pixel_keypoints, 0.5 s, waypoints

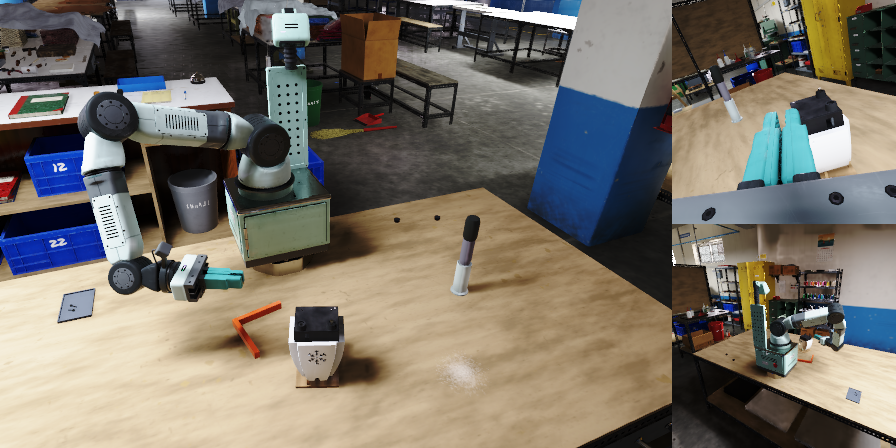R -206 115 928, 100 4 -5, -6 59 -81, 6. Camera 797, 1 -86 -52

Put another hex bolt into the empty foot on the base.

R392619498446597480445606484
